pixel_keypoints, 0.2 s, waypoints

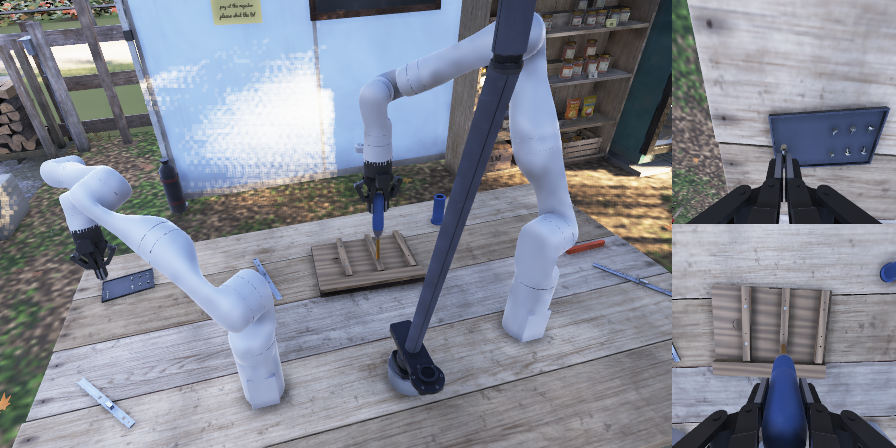R 117 -55 1149, 6 82 57, 98 -17 14, 32. L -700 142 1227, 13 93 34, 94 -22 25, 2. Camera 1596, -5 -83 -56

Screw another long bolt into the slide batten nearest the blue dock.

R541414502534473502548469501 L255513500271568499266569501
